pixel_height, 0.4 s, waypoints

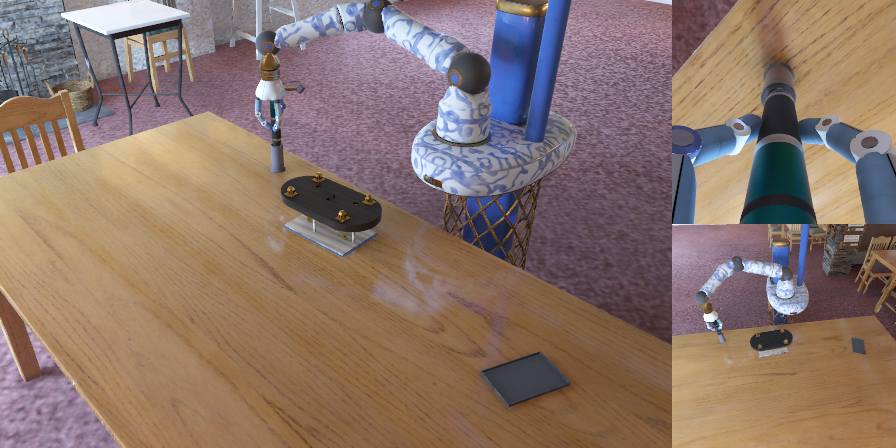R -196 775 1774, 0 100 -2, -47 -2 -88, 20, tips 0 -26 145, 16 10 145, -5 9 144. Base. Camera 933, 0 54 84, 100 0 0

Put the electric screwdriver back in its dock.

R272124157500500500499t500529484i467478472m528479471 B500499500
